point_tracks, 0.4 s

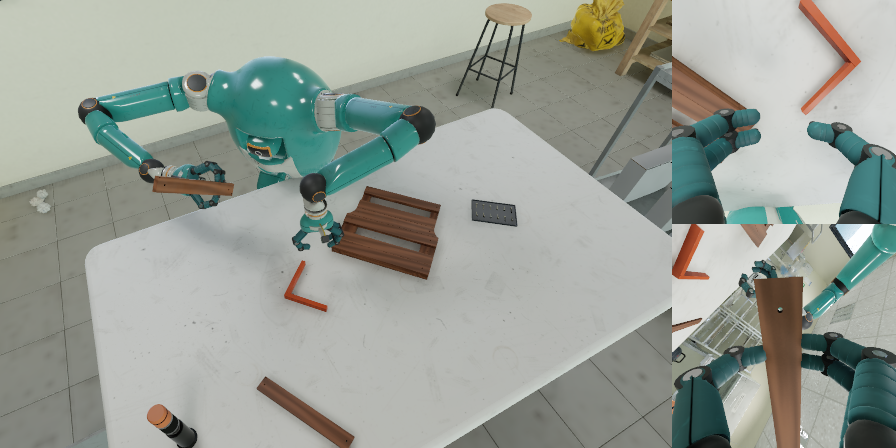R -319 -98 1137, 93 24 -26, 22 -97 -11, 30, tips 0 -25 129, 12 22 130, -12 22 130. L -50 63 1177, 1 65 76, -96 23 -18, 46, tips 0 32 129, 12 -31 131, -12 -31 131. Base. Camera 1065, -1 -64 -77
0: (183.9, 178.5, 1.168)
1: (218.4, 196.6, 1.139)
2: (221.9, 179.0, 1.134)
3: (0.000, -0.025, 0.129)
4: (0.012, 0.022, 0.130)
5: (-0.012, 0.022, 0.130)
10: (315.5, 217.6, 1.085)
11: (306.3, 247.7, 1.171)
12: (328.5, 242.3, 1.182)
13: (0.000, 0.032, 0.129)
14: (0.012, -0.031, 0.131)
15: (-0.012, -0.031, 0.131)
base: (0.000, 0.000, 0.000)

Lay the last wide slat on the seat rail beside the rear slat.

0: (183.9, 178.4, 1.168)
1: (218.9, 193.9, 1.138)
2: (221.4, 181.6, 1.135)
3: (0.000, -0.009, 0.121)
4: (0.012, 0.009, 0.124)
5: (-0.012, 0.009, 0.124)
10: (315.4, 217.7, 1.085)
11: (306.2, 247.8, 1.170)
12: (328.4, 242.3, 1.182)
base: (0.000, -0.008, 0.046)
